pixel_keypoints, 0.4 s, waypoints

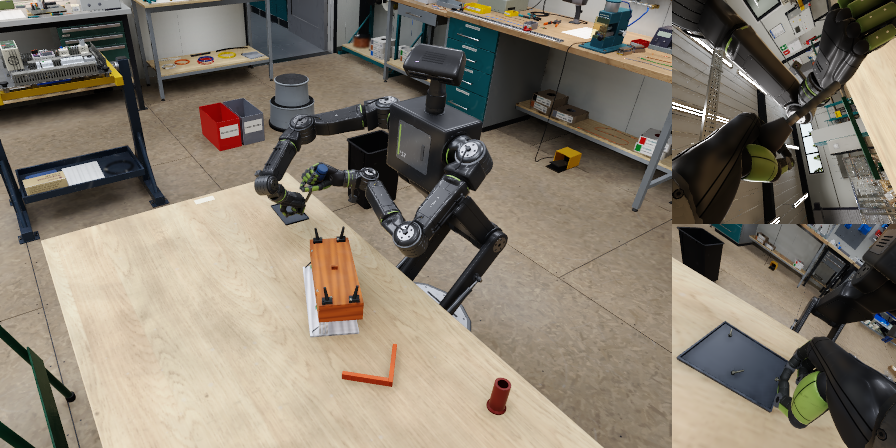R -158 -31 1950, -3 73 68, 86 -33 40, 0, tips 18 39 106, 19 51 108, 7 45 63, -10 43 56, -22 42 51. L -104 -117 1715, -71 46 -54, 68 63 -36, 0, tips 16 -43 124, 17 -53 123, 6 -42 78, -10 -38 75, -23 -36 72. Base. Camera 1103, 2 -83 -56

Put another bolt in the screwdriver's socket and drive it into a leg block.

R453453485454485495459485491t501504498i501495497m500500500r499500501l501500500 L496425501469442501466435502t503486495i502512495m500499496r500498491l502498488 B500500500
